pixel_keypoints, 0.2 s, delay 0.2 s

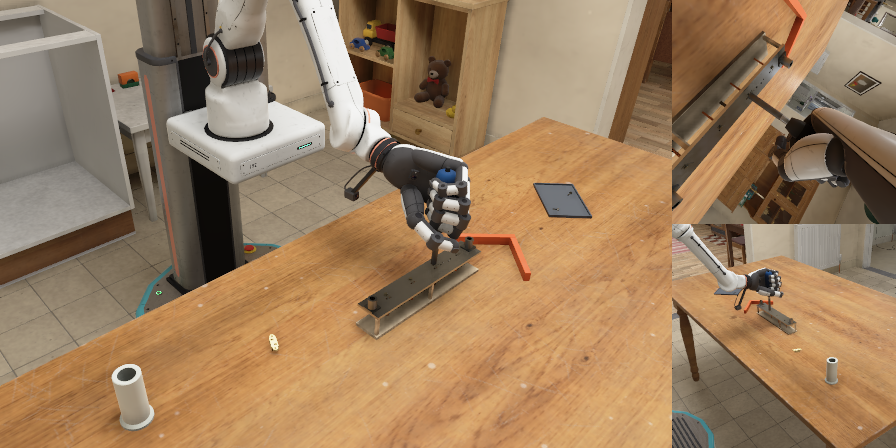R 181 30 973, 8 70 -71, 97 9 20, 0, tips 50 92 145, 29 59 90, 8 55 93, -13 50 86, -30 48 82. Base. Camera 717, 1 -84 -55

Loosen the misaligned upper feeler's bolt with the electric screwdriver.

R592455497617526500627525504t500501500i500507492m499509491r499509492l499508492 B500500500
